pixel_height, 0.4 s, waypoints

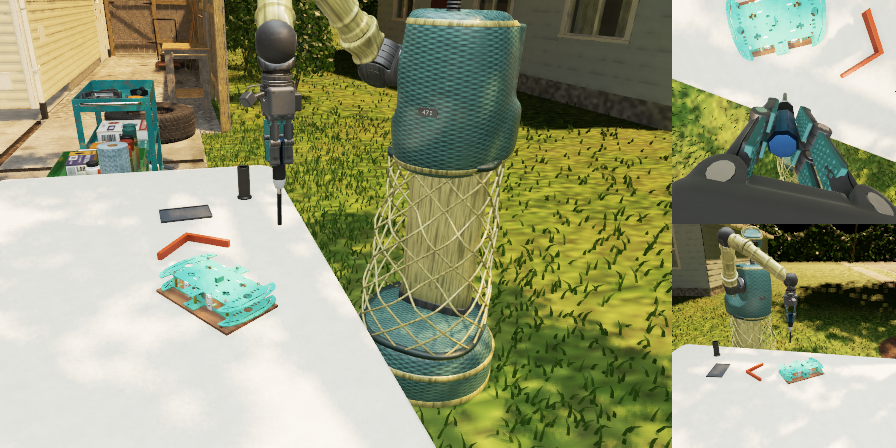R -117 307 1081, 1 100 0, -37 1 93, 26. Base. Camera 599, 1 40 92, 100 -3 0

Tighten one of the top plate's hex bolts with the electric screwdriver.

R272151294500502500474 B500500500
